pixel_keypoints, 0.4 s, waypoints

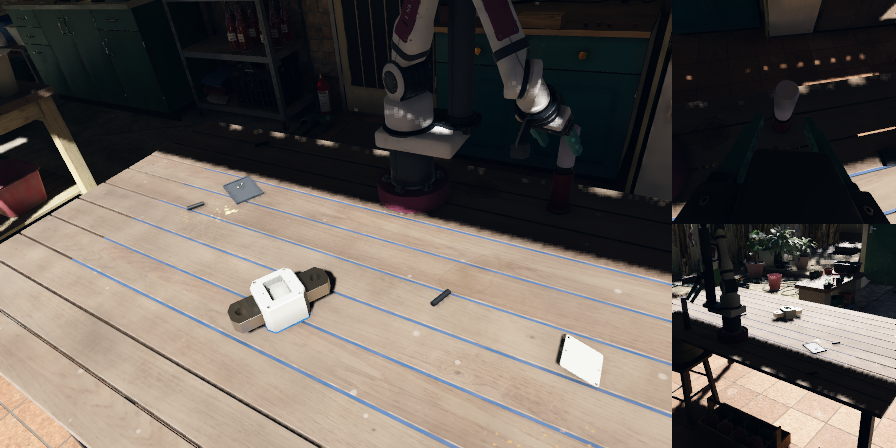R 430 -152 916, 59 29 75, 66 37 -66, 55. Camera 650, -14 -80 -59

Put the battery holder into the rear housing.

R702328477700365481738379480
